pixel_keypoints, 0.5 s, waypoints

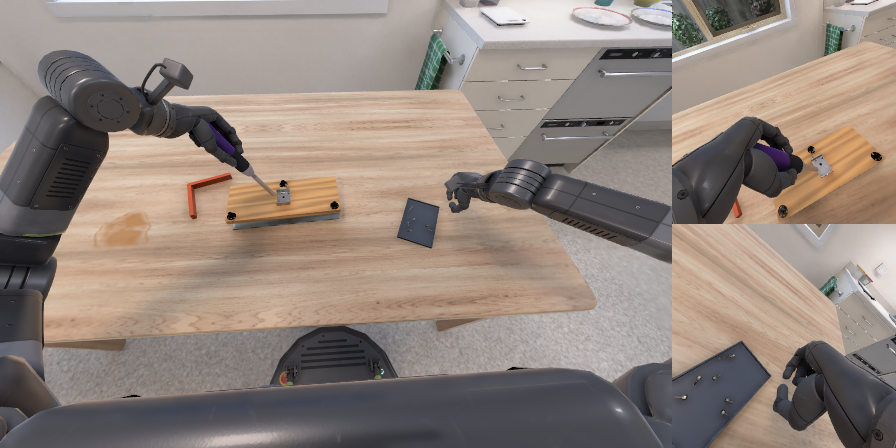R 316 -56 626, -1 53 85, 5 -85 53, 1, tips 18 35 107, 18 59 107, 6 43 74, -10 40 66, -22 39 59. L -221 -150 487, 37 52 77, 5 82 -58, 22, tips 15 -27 124, 24 -62 125, 7 -66 125, -10 -42 59, -22 -41 51. Base. Head -3 53. Camera 556, 0 -53 -85

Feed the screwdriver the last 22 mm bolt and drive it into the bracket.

R634422500612471503611465496t500500500i500500501m500500500r500500500l500500500 L347316501395401509397389492t500477492i498511496m500511496r501501499l501501500 B497495506
